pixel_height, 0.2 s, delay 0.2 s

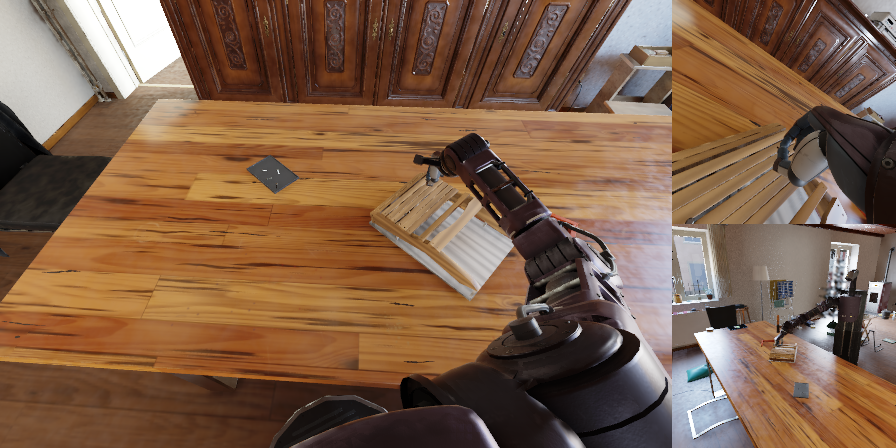R 236 539 542, -12 99 4, 24 -1 97, 0, tips 15 34 90, 16 45 91, 5 37 57, -8 35 50, -18 34 45. Base. Head -24 53. Camera 651, 0 80 60, 100 0 0

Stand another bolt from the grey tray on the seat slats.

R422188108499465489500t500501499i501499499m500500500r500500500l501499500 B500500500
